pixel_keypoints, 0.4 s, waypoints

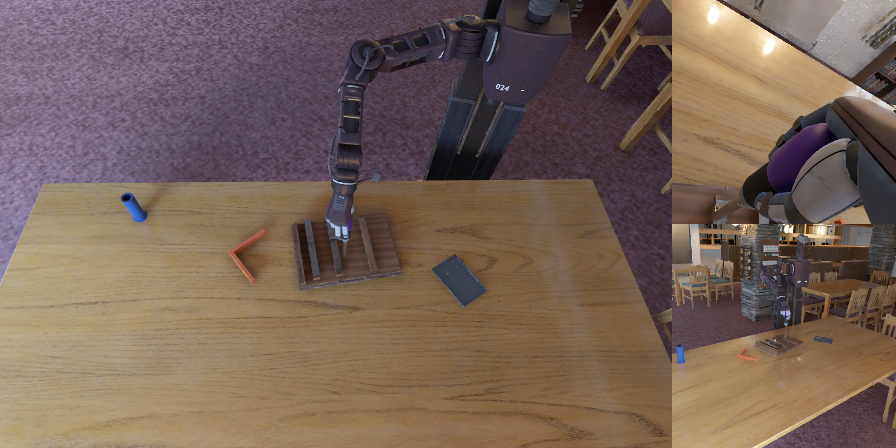R 27 14 1110, 9 55 83, -30 81 -50, 23, tips 12 20 105, 19 55 104, 6 56 104, -9 36 47, -18 35 42. Base. Camera 1180, 2 -52 -85

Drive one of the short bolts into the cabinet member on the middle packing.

R496474528502506521499518529t502515496i499492497m499493497r500499500l500500500 B500500500
